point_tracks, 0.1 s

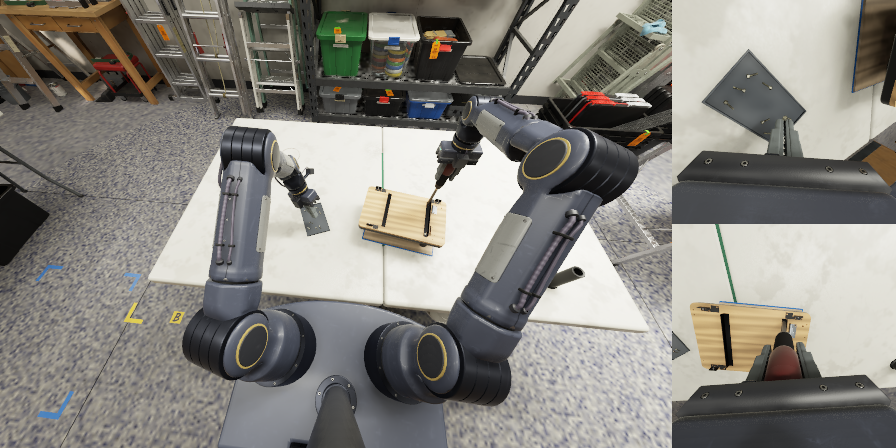R 359 -158 739, 0 53 85, 99 9 -5, 35. L -87 -38 888, 34 66 67, 78 21 -60, 2. Base. Camera 798, 0 -52 -85
0: (461.3, 145.3, 0.637)
1: (435.3, 174.6, 0.740)
2: (452.2, 175.8, 0.737)
10: (299.4, 190.5, 0.807)
11: (314.9, 213.8, 0.881)
12: (311.0, 212.8, 0.894)
base: (0.000, 0.000, 0.000)

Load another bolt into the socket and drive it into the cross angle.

0: (460.9, 146.6, 0.641)
1: (440.2, 176.0, 0.743)
2: (446.4, 176.5, 0.742)
10: (296.2, 191.6, 0.805)
11: (317.0, 214.3, 0.862)
12: (314.6, 213.3, 0.878)
